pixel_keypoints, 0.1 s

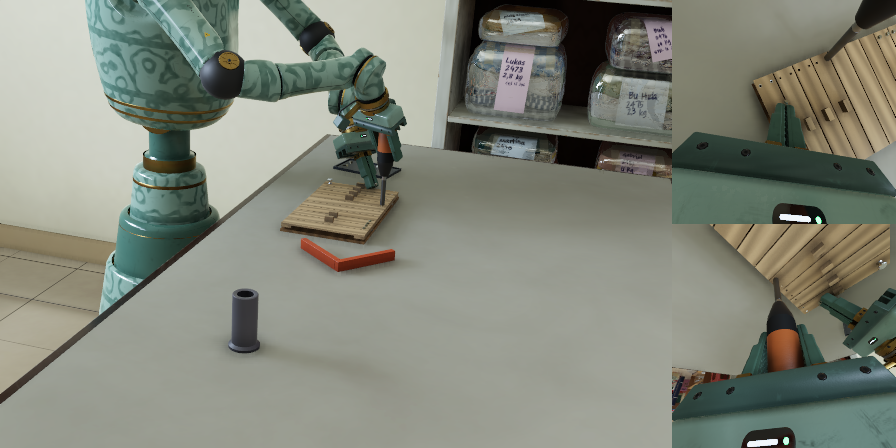R 114 -154 1905, 28 74 62, -71 -28 65, 37. L 82 -95 2036, 30 94 -14, -79 16 -59, 2. Base. Camera 643, 6 -94 -34

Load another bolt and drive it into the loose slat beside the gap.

R538327501555396507548393494 L519366500533439501537437499
